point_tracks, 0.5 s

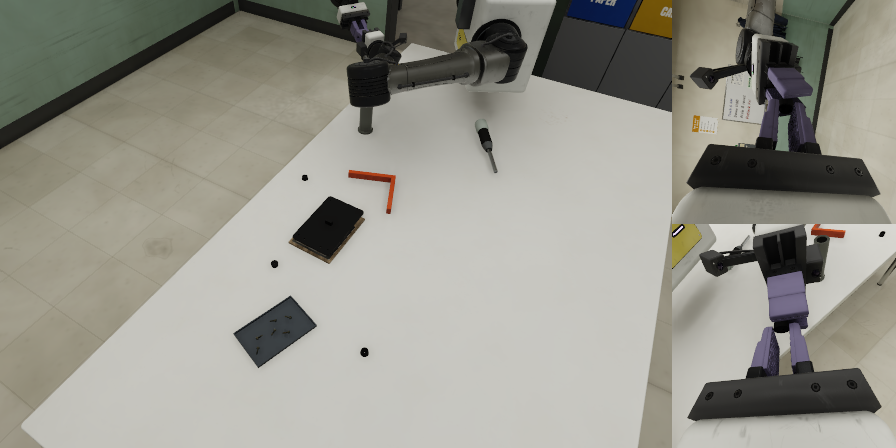R 84 -631 1506, 35 91 -24, -92 28 -26, 17. L 87 -612 1478, -38 -69 62, 0 67 75, 16. Base. Camera 865, 0 -67 -74
0: (347.5, 4.4, 1.535)
1: (365.2, 32.0, 1.511)
2: (355.2, 34.0, 1.501)
10: (377.5, 52.3, 1.404)
11: (361.3, 40.7, 1.491)
12: (361.8, 30.0, 1.465)
base: (0.000, 0.000, 0.000)

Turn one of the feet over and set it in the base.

0: (347.5, 4.5, 1.535)
1: (366.6, 31.8, 1.512)
2: (353.8, 34.3, 1.500)
10: (377.6, 52.3, 1.404)
11: (361.4, 38.4, 1.485)
12: (361.7, 32.4, 1.470)
